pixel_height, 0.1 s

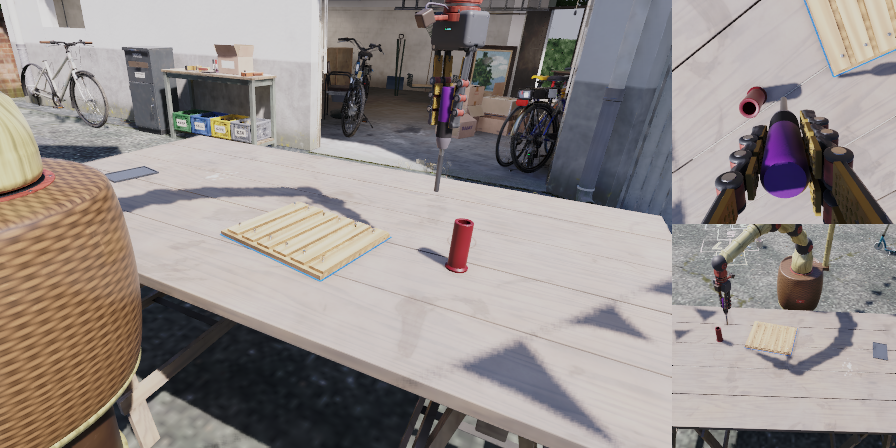R 220 127 812, 0 100 0, -50 1 87, 30. Base. Camera 437, 2 41 91, 100 -4 0

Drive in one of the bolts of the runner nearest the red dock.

R426122289501490501470 B500500500
